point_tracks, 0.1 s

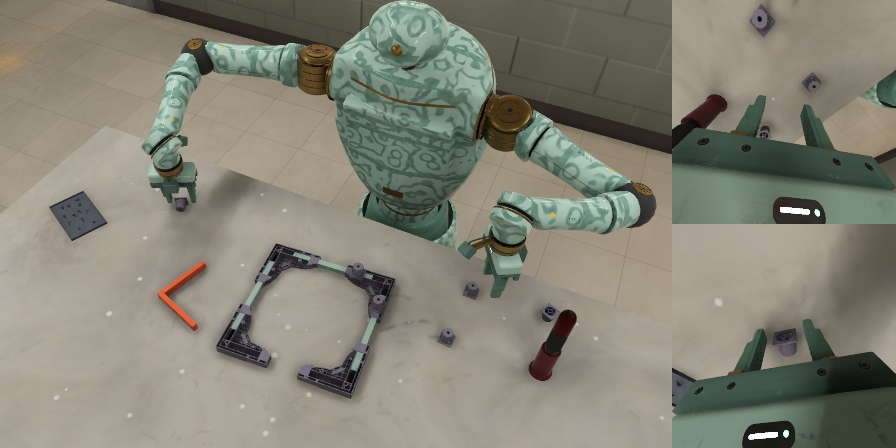R -408 -70 1553, 0 55 84, 100 -2 1, 52. L 331 121 1246, 0 67 74, -7 -74 67, 50. Base. Camera 1134, 0 -67 -74
0: (169.7, 168.0, 1.453)
1: (166.8, 196.8, 1.553)
2: (194.1, 196.3, 1.554)
10: (503.5, 243.5, 1.157)
11: (487.6, 266.9, 1.269)
12: (495.7, 293.6, 1.222)
base: (0.000, 0.000, 0.000)

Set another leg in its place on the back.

0: (170.0, 169.5, 1.456)
1: (167.1, 198.1, 1.556)
2: (194.3, 197.6, 1.557)
10: (503.6, 243.5, 1.157)
11: (487.7, 267.0, 1.269)
12: (495.7, 293.7, 1.222)
